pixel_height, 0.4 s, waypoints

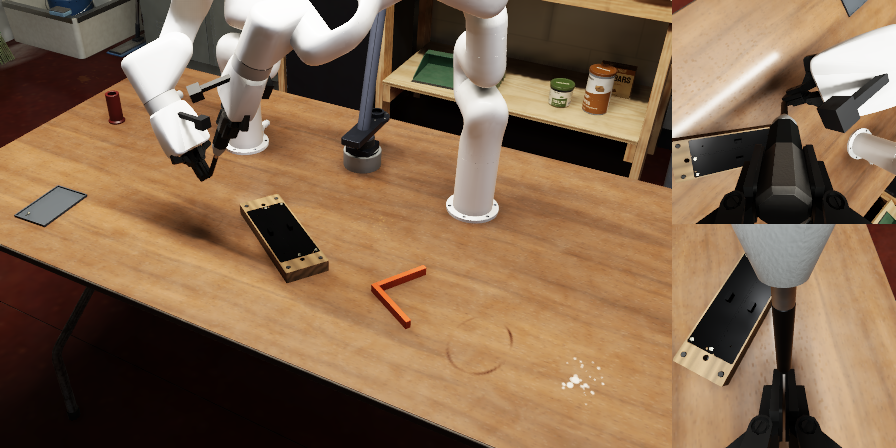R -297 874 1420, 48 79 -38, -62 0 -78, 2. L -217 728 1362, -37 90 23, -36 -37 86, 30. Camera 1049, 0 58 81, 100 0 0

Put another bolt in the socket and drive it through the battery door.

R200168175500500500498 L227121322512469492470
